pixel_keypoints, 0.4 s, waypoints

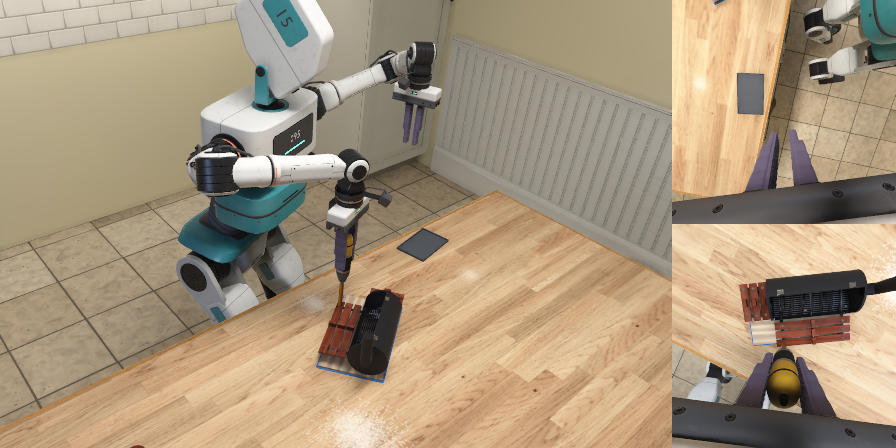R 21 87 1512, -6 83 55, -47 46 -75, 36. L 221 -251 1844, -6 84 55, -88 -31 37, 17. Base. Camera 1094, 6 -83 -55

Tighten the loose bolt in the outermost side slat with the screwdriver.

R511493502512547499503562504 L578315500 B500500500
